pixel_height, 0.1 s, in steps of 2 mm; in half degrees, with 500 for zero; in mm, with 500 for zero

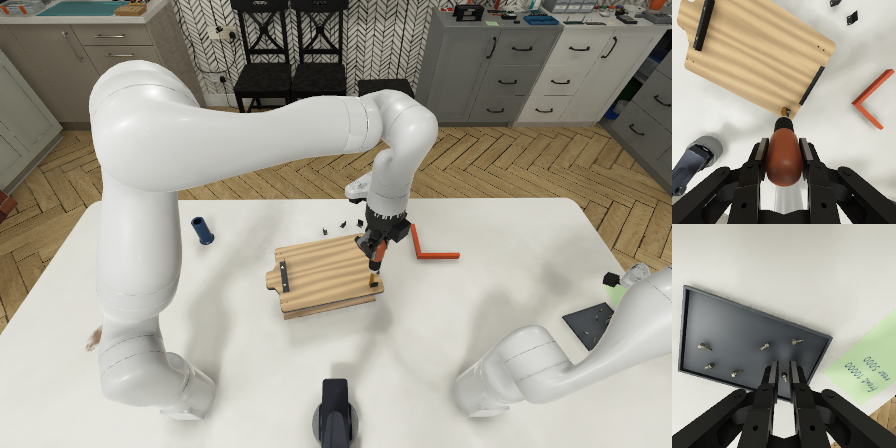R 752 793 319, -1 100 0, 81 1 59, 12. L 94 559 393, -1 100 0, 76 1 65, 34. Camera 1581, 0 77 63, 100 0 0

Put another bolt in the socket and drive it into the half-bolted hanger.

R616319394 L377245512500500499466
